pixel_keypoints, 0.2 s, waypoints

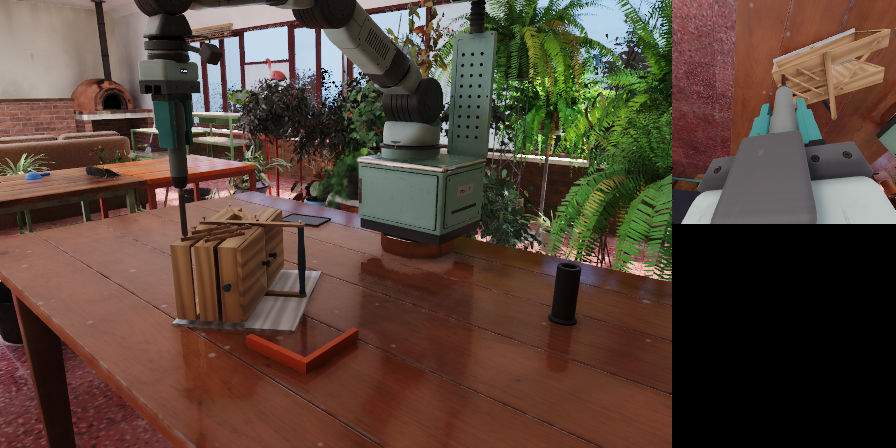R -266 -141 796, 0 96 28, 28 -27 92, 35. Camera 1165, -1 -96 -27

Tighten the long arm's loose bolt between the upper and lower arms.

R334262501337376522344374482
